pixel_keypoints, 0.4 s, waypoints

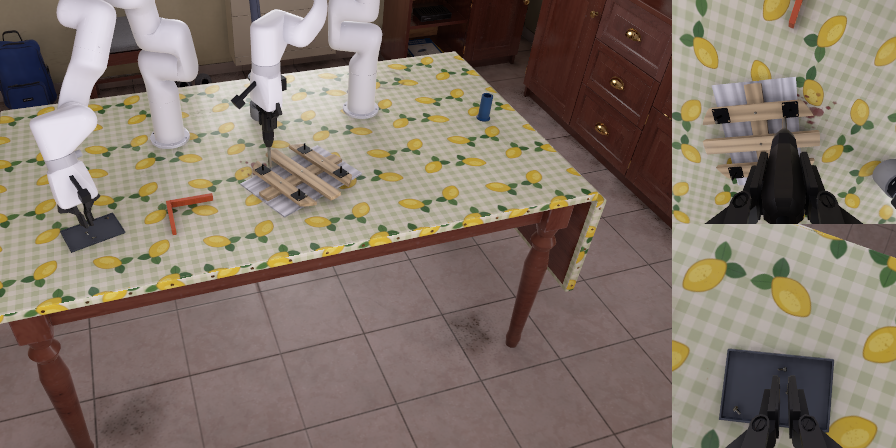R -661 -17 1738, 21 88 42, -77 42 -49, 8. L -193 -297 1863, -4 77 63, -62 -52 60, 31. Camera 1961, 3 -76 -65

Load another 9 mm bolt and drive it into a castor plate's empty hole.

R233437507256495508243503505 L430284500429339495433344505
